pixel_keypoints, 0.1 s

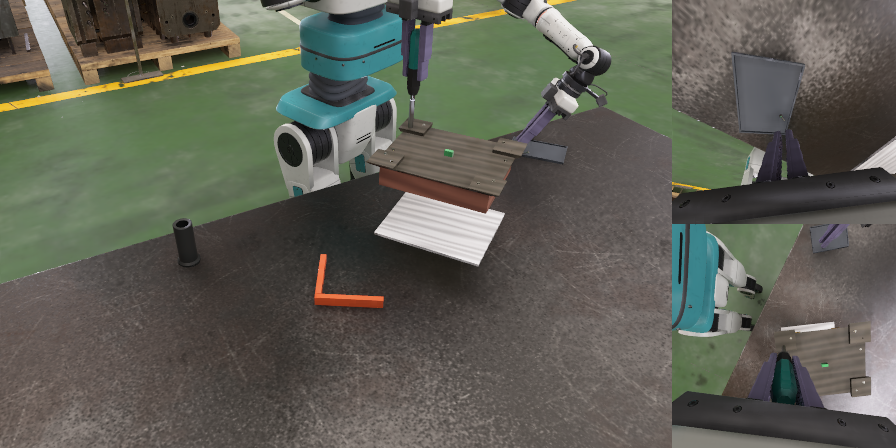R 167 -322 1246, 3 79 61, 74 39 -55, 27. L 502 -226 1585, -50 67 56, -11 58 -80, 8. Base. Camera 802, 0 -81 -59

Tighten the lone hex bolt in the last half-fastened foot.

R581187501572273493581274509 L716321500685378498684368502 B500500500
